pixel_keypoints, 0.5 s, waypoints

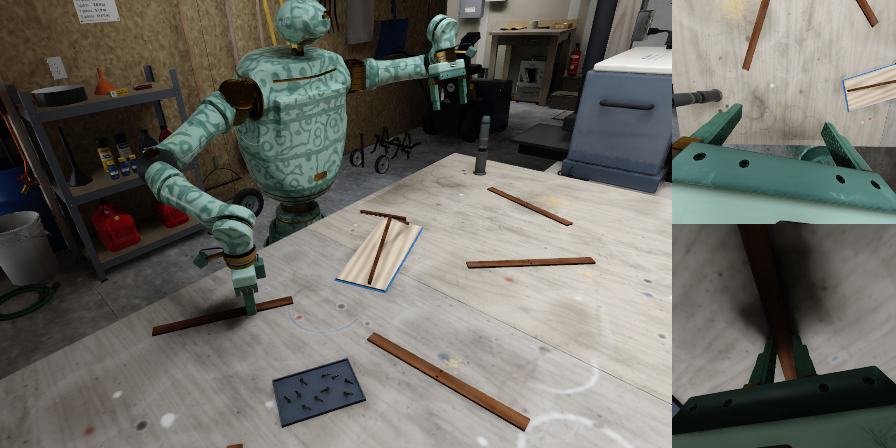R -195 186 903, 6 88 48, -27 -45 85, 23. L 357 -378 1236, 19 94 29, -83 31 -47, 110. Base. Camera 601, -6 -87 -48

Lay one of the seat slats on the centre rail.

R406527480416602487416588478 L608258500598324500626313500
